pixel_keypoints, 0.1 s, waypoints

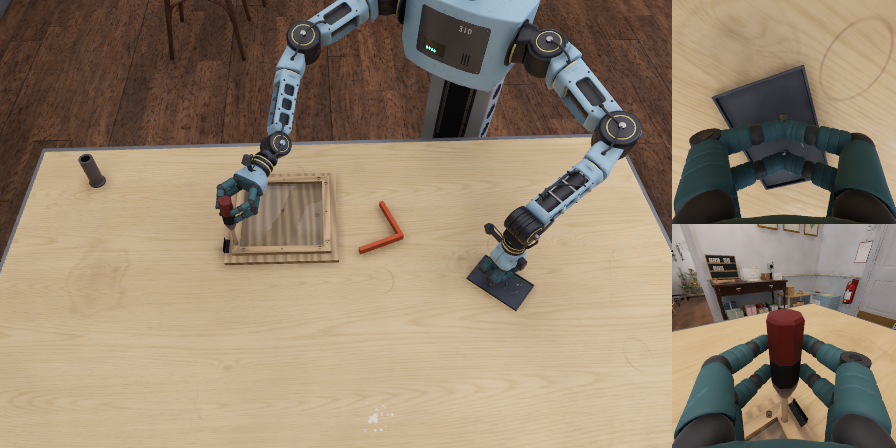R -265 -31 1339, -48 79 -38, -87 -40 27, 25, tips 19 -20 131, 19 22 131, -19 22 131, -19 -20 130. L 427 132 1412, -2 58 81, 85 -41 31, 0, tips 19 4 108, 19 -5 108, -19 -5 108, -19 5 108. Base. Camera 1995, 1 -59 -81

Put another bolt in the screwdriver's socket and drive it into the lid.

R419427502399485504389478501t499525489i500460478m500460475r500536480 L672536499663571499658576500t500496497i500507495m500507495r500492494 B500501500
